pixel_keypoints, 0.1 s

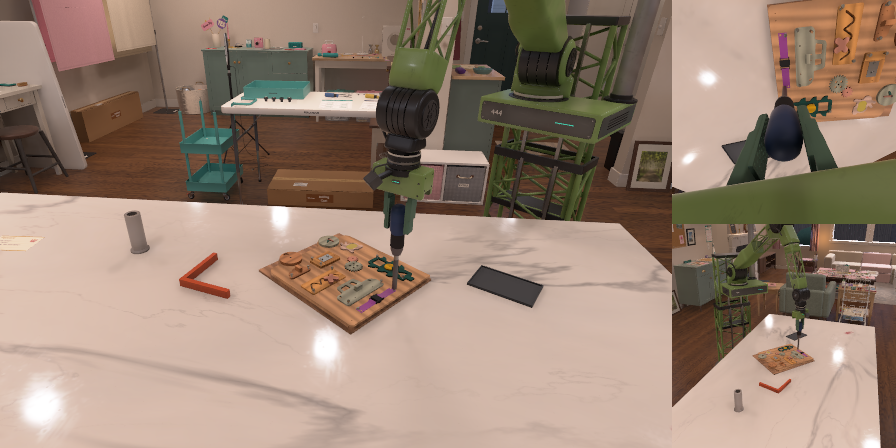R 128 12 899, -1 89 45, -80 -28 53, 34. Base. Camera 593, 0 -89 -45

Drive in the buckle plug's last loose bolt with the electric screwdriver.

R565428502569515505551506499
